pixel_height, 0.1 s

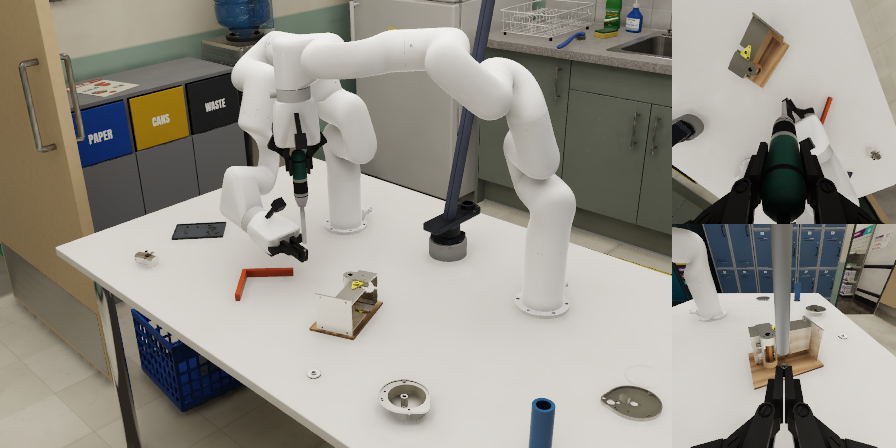R -128 837 1653, 67 19 -72, -73 0 -68, 2. L -112 604 1636, 1 100 0, -99 1 -15, 33. Camera 953, -2 42 91, 100 5 0

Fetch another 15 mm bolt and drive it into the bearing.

R298249122500500500498 L298162350500504500467
